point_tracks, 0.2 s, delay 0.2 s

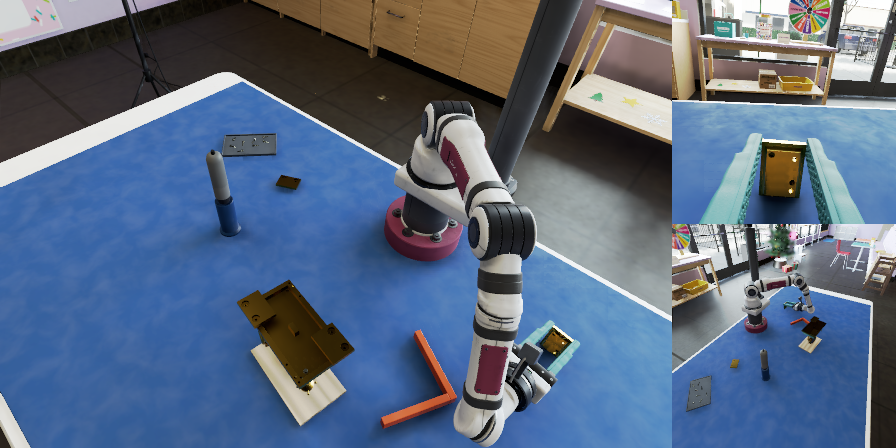R 392 198 749, 77 -34 54, 63 57 -53, 38. Camera 724, 2 -69 -73
0: (522.4, 372.6, 0.684)
1: (544.2, 324.7, 0.764)
2: (573.8, 348.1, 0.734)

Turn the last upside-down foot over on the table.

0: (521.2, 374.1, 0.680)
1: (542.1, 327.8, 0.763)
2: (571.1, 350.8, 0.733)
